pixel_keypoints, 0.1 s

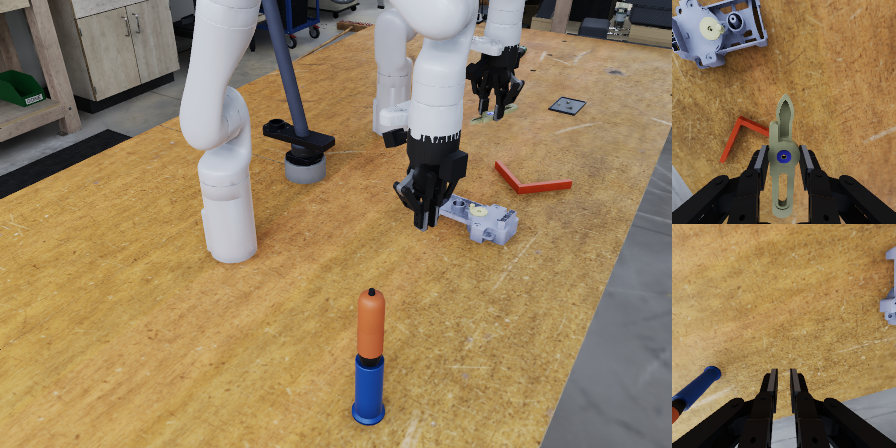R 141 -17 903, 1 83 55, 79 -34 50, 14. L 348 -262 1302, 1 83 56, -61 -43 66, 34. Camera 692, -1 -83 -56

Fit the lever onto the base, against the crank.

R595378500581488500597477500 L657257487647334480653340495
